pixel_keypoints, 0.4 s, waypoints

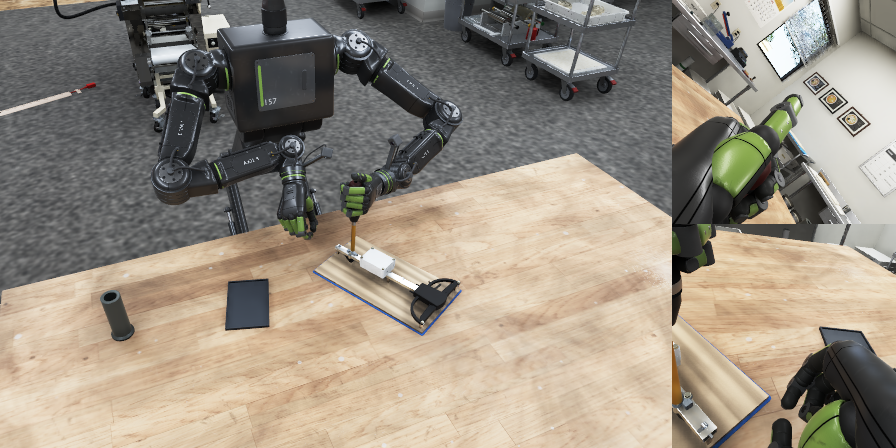R -58 29 1322, 37 84 39, -27 50 -82, 2, tips 18 35 106, 18 60 108, 6 43 74, -10 41 66, -21 39 59. L -14 -79 1197, -97 1 -24, -21 -50 84, 0, tips 68 -95 79, 21 -39 75, 5 -32 67, -11 -30 64, -29 -45 75. Base. Camera 907, 1 -79 -62

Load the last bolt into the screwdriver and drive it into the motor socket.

R456454500477514498474519502t500501500i500499501m500500500r500500500l500500500 L543446501492443500494449500t497499500i500500496m500498495r499498497l500500499 B500500500
